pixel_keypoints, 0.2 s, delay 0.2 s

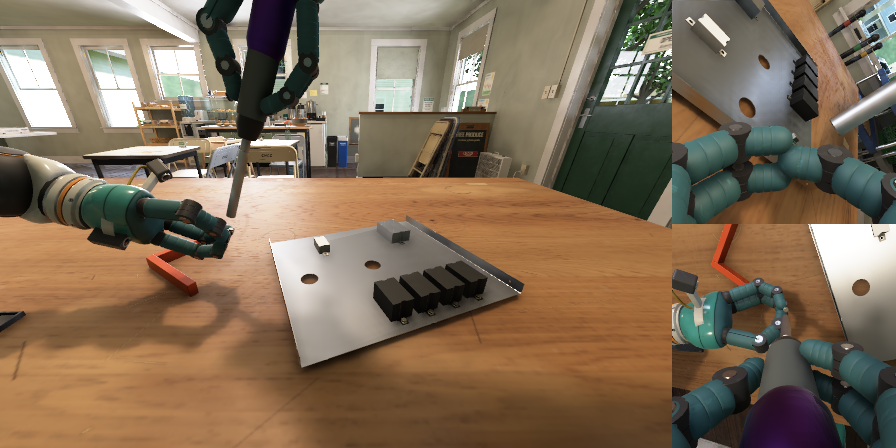R -83 -134 244, -34 87 37, 94 30 15, 20, tips 0 -18 145, 12 18 146, -12 19 147. L -135 19 307, 94 27 21, 32 -44 -84, 0, tips 0 5 129, 12 -4 130, -12 -3 130. Base. Head 0 24. Camera 230, 0 -91 -41

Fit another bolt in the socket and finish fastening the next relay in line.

R448114525407305526430318516t500530485i500475488m500473488 L290481500t500498499i500502499m500502499 B500500500 E500500
